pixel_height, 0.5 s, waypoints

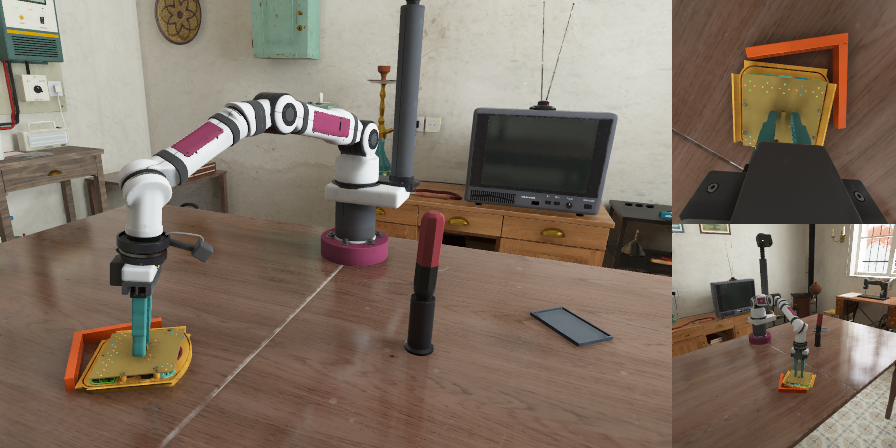R -287 383 598, -12 99 -2, -18 0 98, 20. Camera 416, 1 30 95, 100 -2 0

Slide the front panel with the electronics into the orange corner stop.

R140341034500500500480
